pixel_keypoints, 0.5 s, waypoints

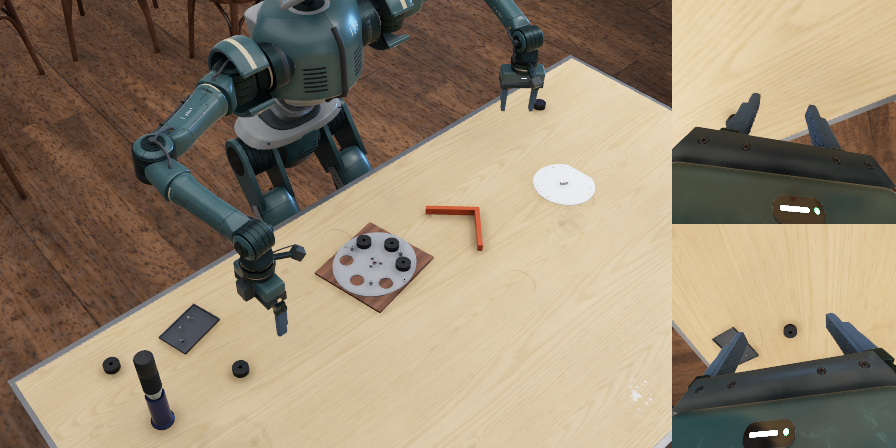R -145 176 1653, 2 71 71, 63 54 -56, 110. L 490 -320 2223, 2 71 70, -100 -1 4, 64. Base. Camera 1432, -2 -71 -71

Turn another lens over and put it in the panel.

R422570500 L710246533688301532718300532 B500500500
